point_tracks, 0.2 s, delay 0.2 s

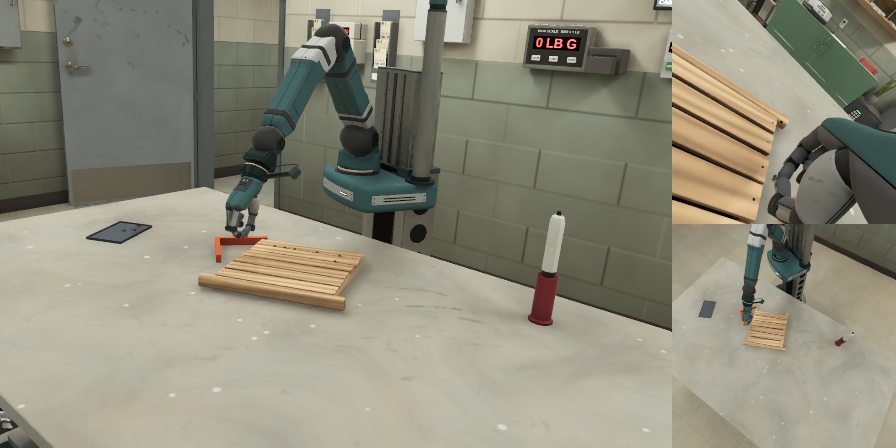R -213 32 1348, -3 96 27, -52 21 -82, 0, tips 17 40 106, 19 53 108, 7 44 70. Base. Camera 501, 6 -95 -29
0: (241.3, 185.5, 1.316)
1: (244.6, 235.9, 1.357)
2: (238.9, 237.9, 1.340)
3: (0.017, 0.040, 0.106)
4: (0.019, 0.053, 0.108)
5: (0.007, 0.044, 0.070)
base: (0.000, 0.000, 0.000)

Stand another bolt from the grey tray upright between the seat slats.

0: (281.4, 191.1, 1.304)
1: (283.9, 241.6, 1.346)
2: (279.6, 244.0, 1.328)
3: (0.018, 0.041, 0.105)
4: (0.019, 0.052, 0.107)
